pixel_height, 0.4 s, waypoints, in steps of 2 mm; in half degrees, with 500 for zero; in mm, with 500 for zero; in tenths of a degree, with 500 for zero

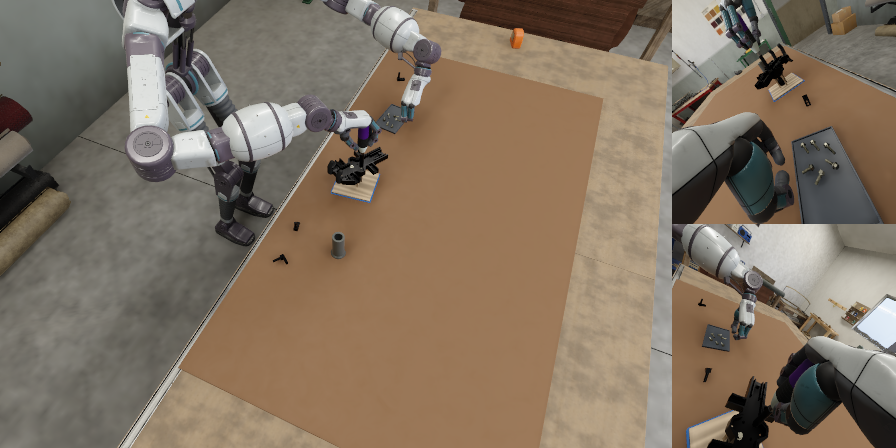R 79 1069 1113, 23 97 6, 89 -23 38, 25, tips 22 37 152, 33 82 154, 10 83 153. L 276 1238 1430, 0 100 0, 32 0 95, 2, tips 24 -42 133, 27 -75 135, 9 -54 93. Base. Camera 2033, 0 80 59, 100 0 0

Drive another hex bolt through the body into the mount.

R360143480500500500485t501522492i498490497m500489496 L406116398500500500501t500500500i500501500m500500500 B501500500
